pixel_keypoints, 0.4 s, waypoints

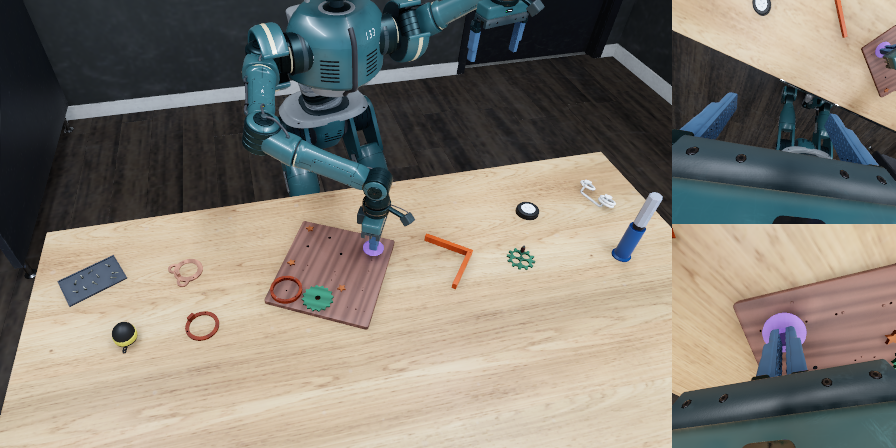R 100 52 1348, 1 70 72, -29 69 -66, 7. L 379 -418 1241, 1 70 72, -92 29 -27, 110. Base. Camera 1044, -1 -70 -72

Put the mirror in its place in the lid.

R540479500538524498537532502 L666166500
